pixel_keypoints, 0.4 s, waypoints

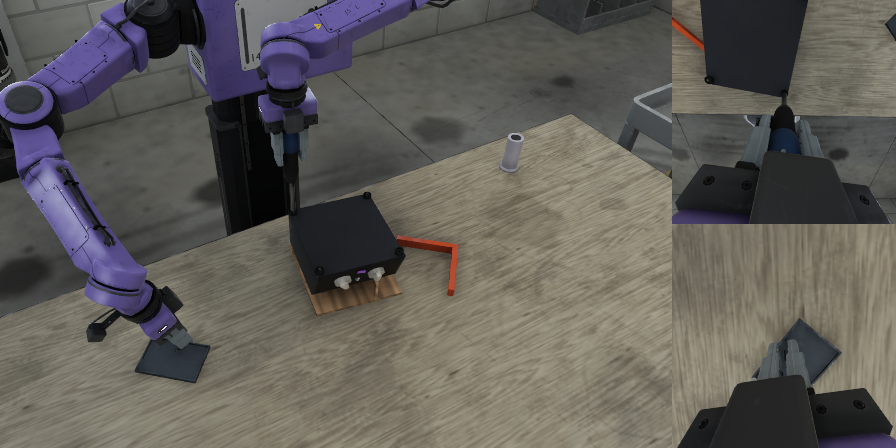R -281 202 1070, 26 55 79, 61 54 -58, 12. L -85 -129 1106, -1 73 69, -94 22 -25, 34. Base. Camera 919, 1 -73 -68

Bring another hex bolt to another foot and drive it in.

R311622500 L452317506450401509460398502
